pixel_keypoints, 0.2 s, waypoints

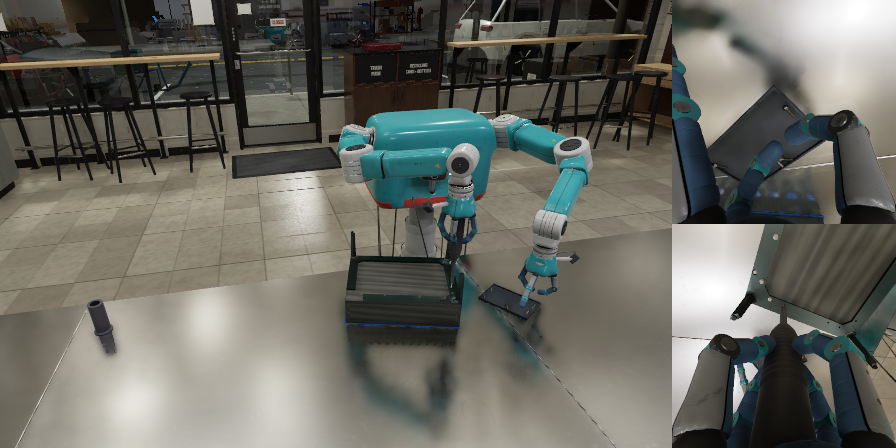R 314 37 1139, 5 88 47, 47 -44 77, 25, tips 0 -19 122, 18 0 122, 0 20 122, -19 0 122. L 565 193 1232, 3 90 44, 72 28 -63, 7, tips 0 10 111, 96 0 109, 0 -10 111, -96 0 108. Base. Camera 793, -3 -89 -45

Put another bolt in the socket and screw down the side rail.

R622457501616524506620516496t501524486i466504475m503463472r533505476 L705546500700602502693598498t500500500i500500500m500500500r500500500 B500500500
